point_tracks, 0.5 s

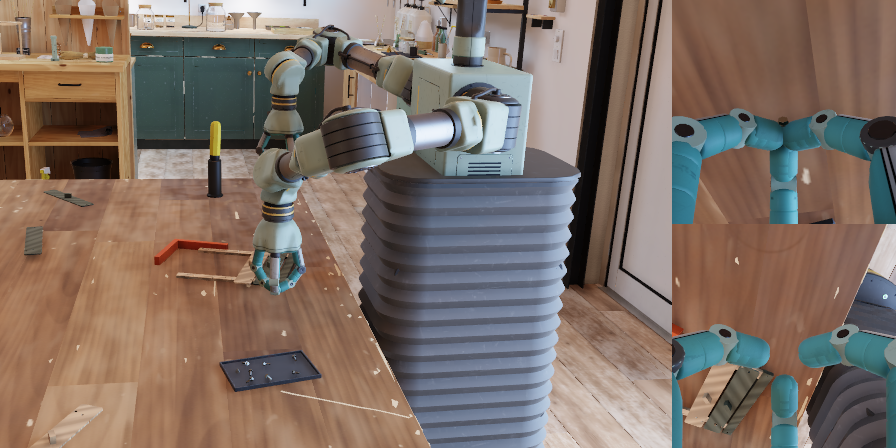R -131 -135 1996, -4 95 30, 99 7 -10, 22, tips 0 -19 133, 17 9 133, -16 10 133. L -115 131 1577, -4 96 29, 88 -11 46, 0, tips 0 7 133, 7 -4 134, -7 -4 133. Base. Camera 644, 4 -95 -30
0: (282.7, 119.5, 1.960)
1: (273.5, 167.4, 1.998)
2: (290.3, 168.5, 1.994)
3: (0.000, -0.019, 0.133)
4: (0.017, 0.009, 0.133)
5: (-0.016, 0.010, 0.133)
10: (276.6, 231.8, 1.542)
11: (280.3, 289.9, 1.582)
12: (270.9, 291.3, 1.573)
13: (0.000, 0.007, 0.133)
14: (0.007, -0.004, 0.134)
15: (-0.007, -0.004, 0.133)
base: (0.000, 0.000, 0.000)

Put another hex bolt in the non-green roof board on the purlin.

0: (282.8, 119.6, 1.961)
1: (273.5, 167.4, 1.999)
2: (290.3, 168.5, 1.995)
4: (0.017, 0.010, 0.133)
5: (-0.017, 0.009, 0.132)
10: (275.7, 215.9, 1.656)
11: (279.1, 270.5, 1.695)
12: (270.1, 271.6, 1.687)
13: (0.000, 0.004, 0.132)
14: (0.004, -0.002, 0.131)
15: (-0.004, -0.002, 0.131)
